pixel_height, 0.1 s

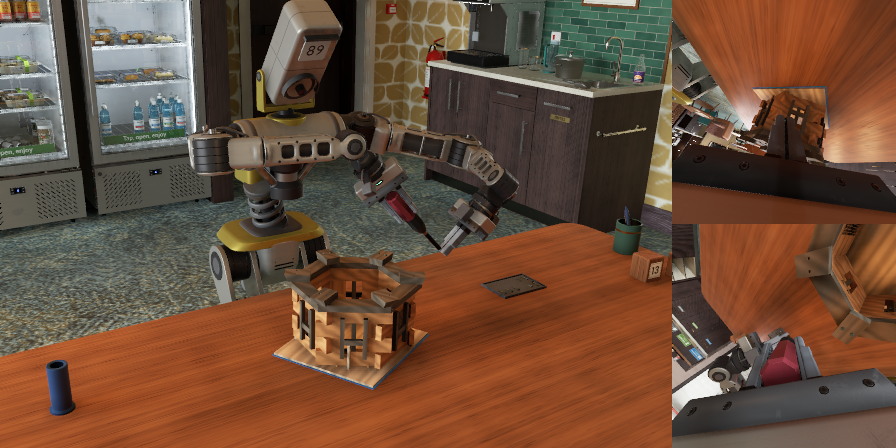R 164 531 1541, 62 77 13, -78 63 -1, 30. L 273 652 1623, -64 74 -20, 45 15 -88, 2. Base. Camera 827, 0 34 94, 100 -1 0

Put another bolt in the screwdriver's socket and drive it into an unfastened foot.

R405211296509512506470 L444247176499499500498 B500500500
